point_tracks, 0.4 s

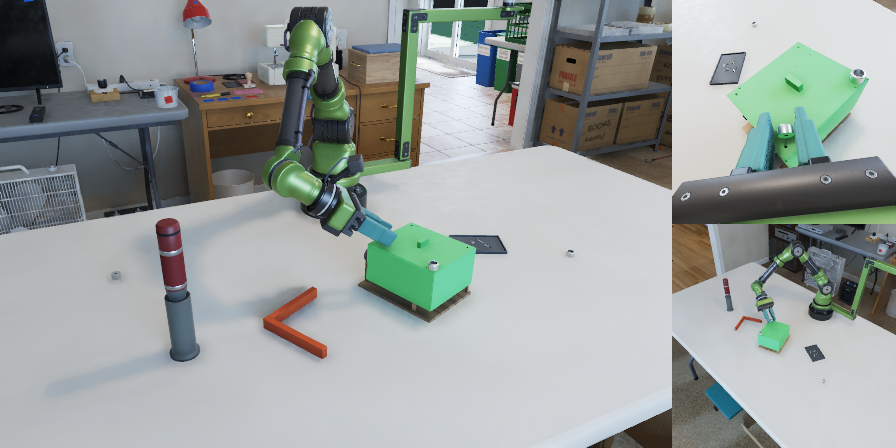R 90 17 1009, 82 45 37, 16 44 -89, 26. Camera 581, 1 -90 -44
0: (330.7, 201.9, 0.965)
1: (381.4, 226.6, 1.029)
2: (387.3, 237.8, 0.988)

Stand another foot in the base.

0: (354.0, 182.8, 0.955)
1: (384.3, 226.7, 1.029)
2: (390.3, 238.0, 0.989)
